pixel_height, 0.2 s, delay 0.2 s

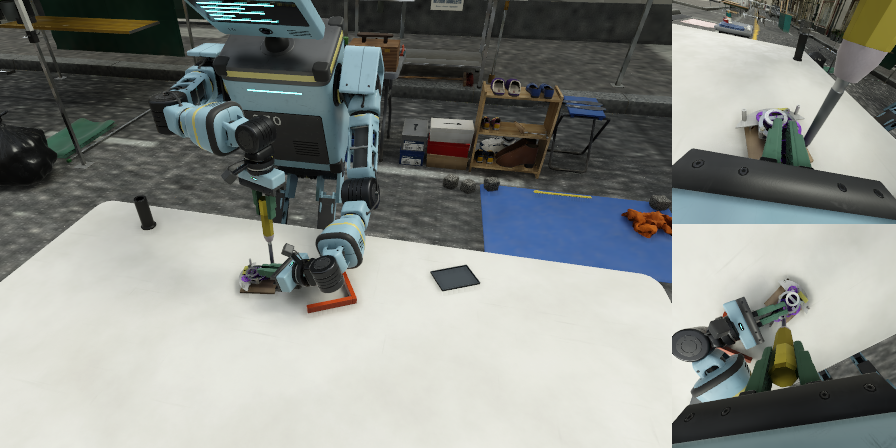R -182 597 877, 0 100 -1, -83 1 56, 28. L -200 769 850, -83 33 44, 47 1 88, 8. Base. Camera 818, 0 59 81, 100 1 0

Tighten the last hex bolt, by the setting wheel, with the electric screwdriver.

R265213215500500500473 L264271042500500498501 B500500500
